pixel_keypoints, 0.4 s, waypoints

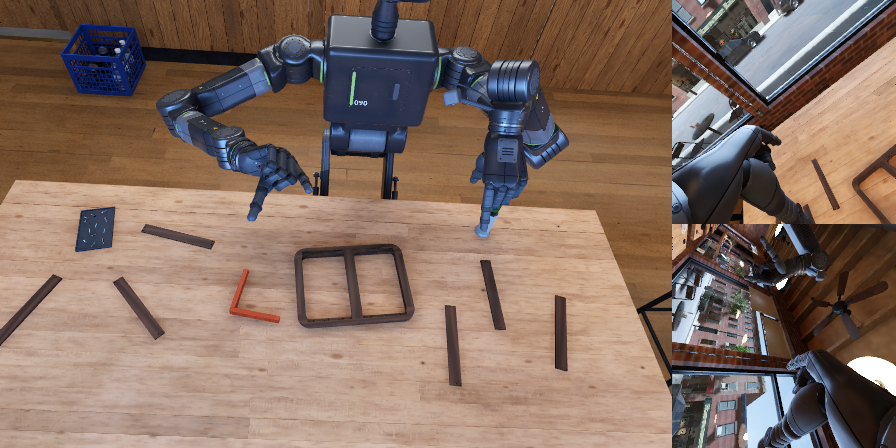R -96 -38 796, 10 77 -64, 86 -39 -33, 72, tips 15 -12 123, 15 105 124, 6 44 75, -10 40 66, -21 39 60. L 271 -43 876, -6 60 79, 2 -79 61, 72, tips 15 12 123, 15 -106 124, 6 -43 75, -10 -40 66, -21 -39 60. Base. Camera 1881, 6 -61 -79

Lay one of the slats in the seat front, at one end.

R396436493402535596401524523t500500500i500500501m500500500r500500500l500500500 L663397499638440498646491502t500500500i500500500m500500500r500500501l500501500
